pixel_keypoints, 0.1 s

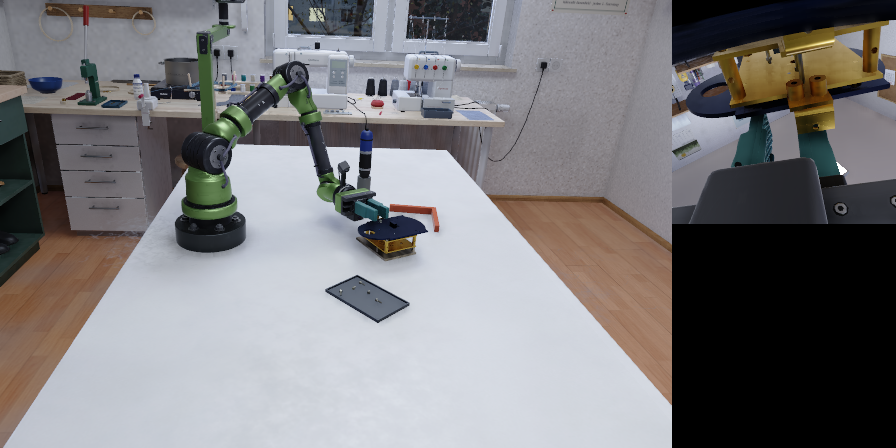R 103 -26 1265, 55 32 -77, 83 -19 52, 24. Camera 571, 4 -91 -41

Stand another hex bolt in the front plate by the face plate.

R513456498
